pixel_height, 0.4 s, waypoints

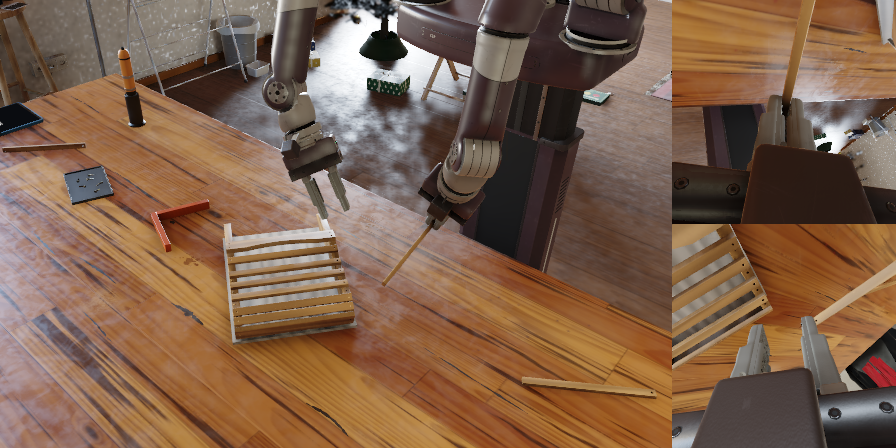R -1 636 945, 38 85 -36, 92 -38 8, 31. L 184 658 942, -12 87 49, -78 -38 49, 6. Base. Camera 825, 0 58 81, 100 0 0

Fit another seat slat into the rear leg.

R342190222516554456499 L413190204501497545494 B500500500
